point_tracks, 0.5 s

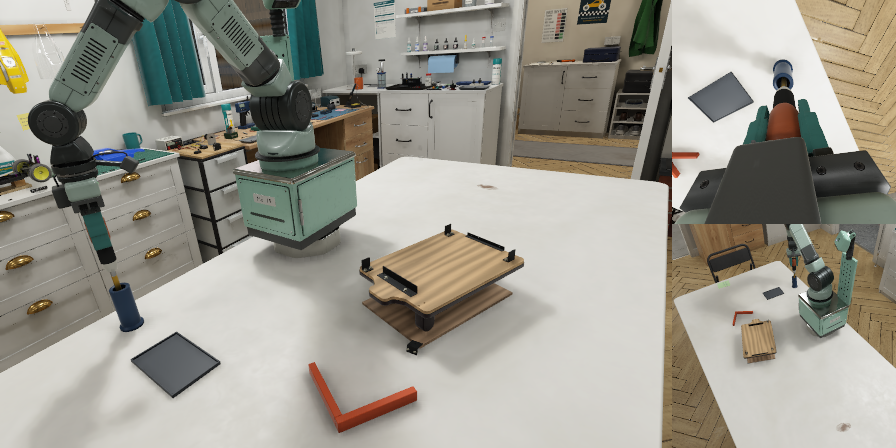R -453 28 783, 8 91 41, -55 -31 78, 34. Camera 517, -8 -91 -41
0: (78.6, 177.9, 0.734)
1: (101.0, 242.2, 0.762)
2: (98.3, 232.8, 0.804)

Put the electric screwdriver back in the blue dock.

0: (83.5, 190.1, 0.743)
1: (105.1, 252.2, 0.776)
2: (102.7, 244.2, 0.810)
